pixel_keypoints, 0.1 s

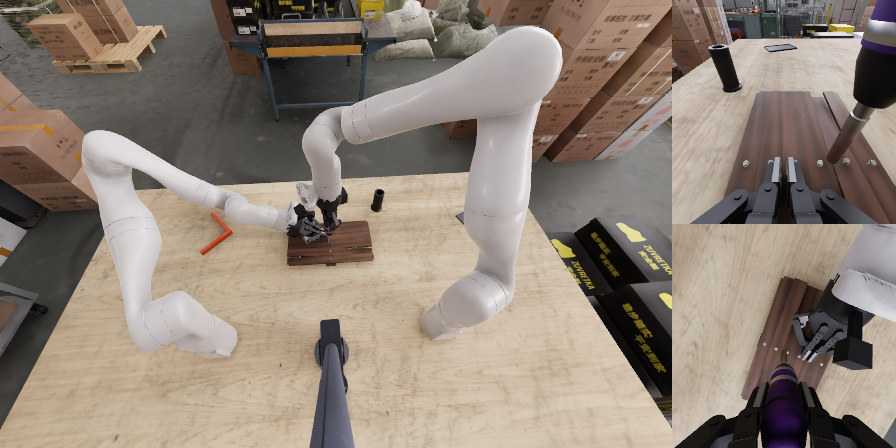R -22 -9 761, 1 56 83, -41 -75 51, 33. L -50 32 909, 82 26 50, 7 83 -56, 6. Camera 814, 0 -56 -83

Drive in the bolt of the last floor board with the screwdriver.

R491459491495505496490489490 L456500504486519501485506508
